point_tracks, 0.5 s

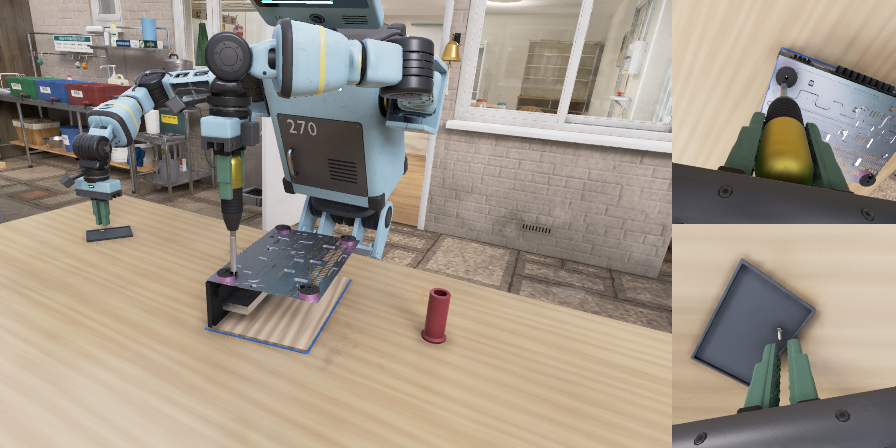R -664 -10 1214, -6 94 34, -97 -13 20, 9. L -177 -60 723, -6 94 34, 18 -32 93, 36. Base. Camera 480, 5 -94 -35
0: (96.1, 178.6, 1.173)
1: (106.3, 220.3, 1.211)
2: (97.5, 218.9, 1.217)
10: (228.8, 114.9, 0.682)
11: (237.3, 183.5, 0.749)
12: (223.7, 191.7, 0.697)
base: (0.000, 0.000, 0.000)

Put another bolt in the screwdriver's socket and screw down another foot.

0: (96.1, 178.5, 1.173)
1: (106.4, 220.1, 1.212)
2: (97.4, 218.8, 1.218)
10: (228.2, 116.4, 0.682)
11: (232.7, 187.4, 0.732)
12: (227.7, 190.4, 0.713)
